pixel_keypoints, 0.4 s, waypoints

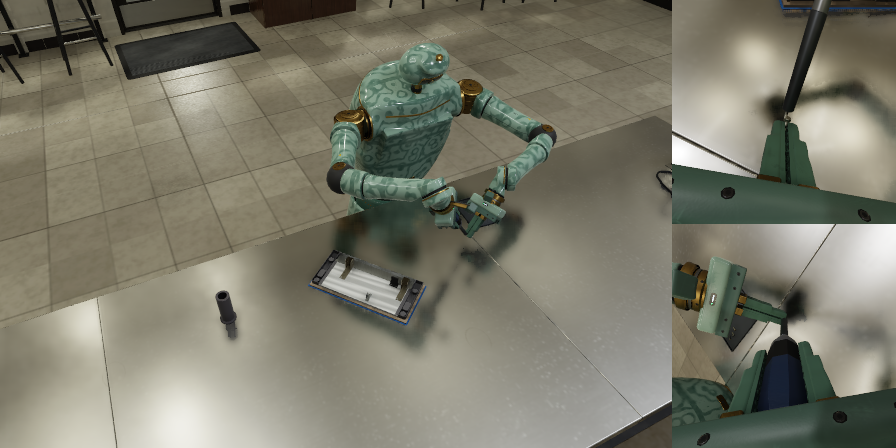R 357 -12 1492, 46 35 81, -15 94 -32, 30. L 432 31 1617, -51 84 20, -64 -52 56, 1. Base. Camera 1192, -2 -73 -68

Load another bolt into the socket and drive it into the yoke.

R606471503616490501620497504 L652465499629510497633513500 B500500500
